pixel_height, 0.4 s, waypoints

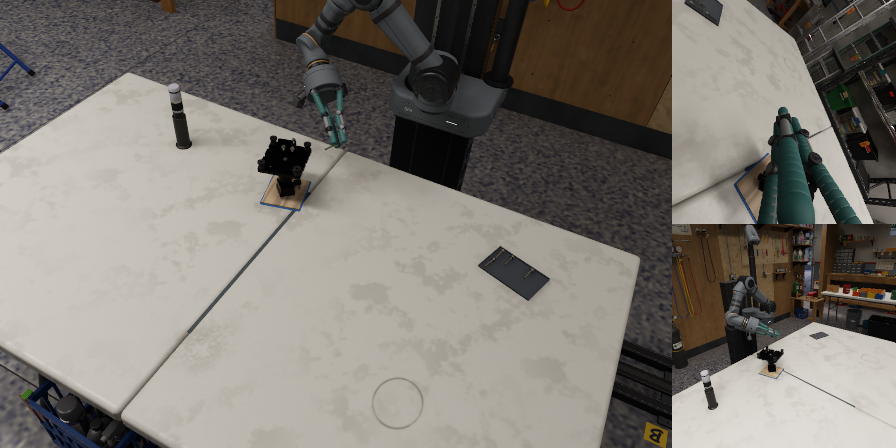R 40 906 1205, 24 42 -88, 12 -91 -40, 14. Base. Camera 1098, 3 71 71, 100 -4 0

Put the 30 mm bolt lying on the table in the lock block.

R314130195499516453486
